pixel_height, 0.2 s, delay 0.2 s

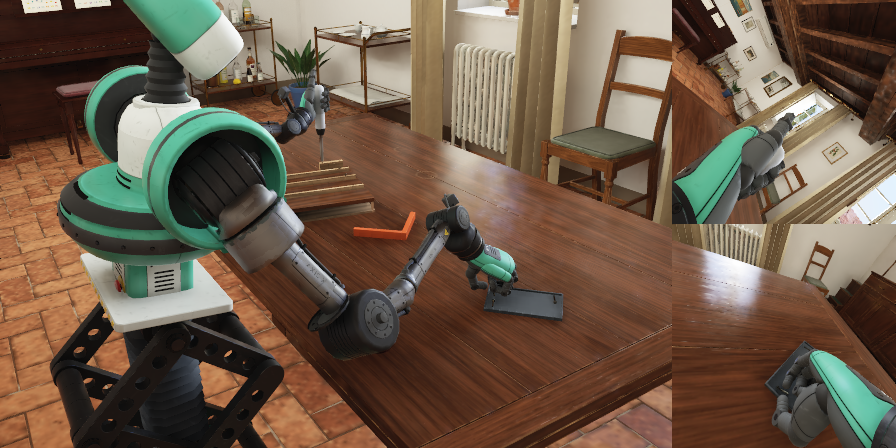R 286 696 1168, -2 97 24, 100 3 -2, 3, tips 18 34 106, 18 60 108, 6 44 74, -10 40 66, -21 39 60. L -19 428 1881, 91 -24 34, 37 11 -92, 0, tips 69 -94 79, 21 -34 76, 5 -28 65, -11 -27 61, -27 -31 68. Base. Camera 706, -2 41 91, 100 4 0

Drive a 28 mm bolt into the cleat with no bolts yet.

R489290010500500500499t500499500i500500500m500501500r500500500l500500500 L335091271500500500500t496499502i500500494m500498494r500499495l500499496 B500500500
